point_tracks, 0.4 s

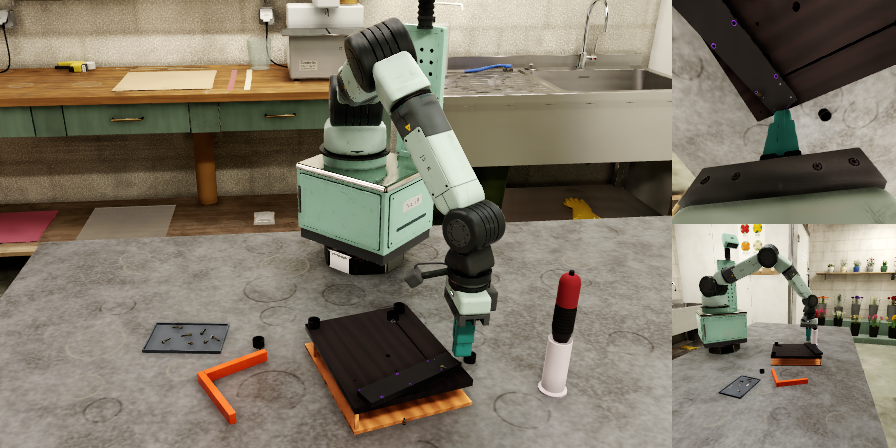R 211 208 1088, 0 91 41, -10 -41 91, 0. Camera 712, 0 -92 -40
0: (467.1, 284.3, 1.039)
1: (462.7, 350.3, 1.079)
2: (459.4, 343.4, 1.097)

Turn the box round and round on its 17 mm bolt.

0: (465.9, 280.3, 1.034)
1: (460.8, 346.7, 1.074)
2: (459.0, 339.8, 1.092)
